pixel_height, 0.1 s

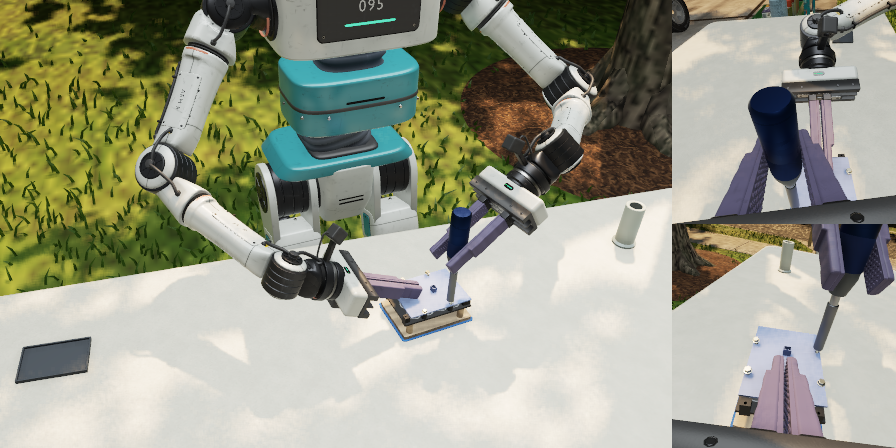R 135 767 830, 84 43 33, 38 -1 -93, 2. L 181 666 799, -73 52 -43, -51 0 86, 32. Base. Camera 831, 0 60 80, 100 0 0

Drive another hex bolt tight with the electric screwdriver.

R410291057500500502504 L447257163500500500490
